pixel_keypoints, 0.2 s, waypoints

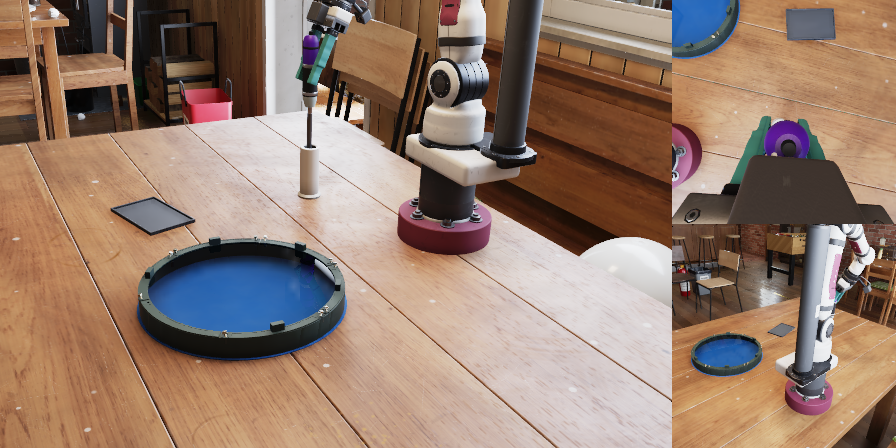R -55 -285 1454, -37 92 15, -59 -35 73, 30. Camera 585, 3 -91 -41

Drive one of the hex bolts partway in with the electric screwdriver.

R487166487468258492462255477
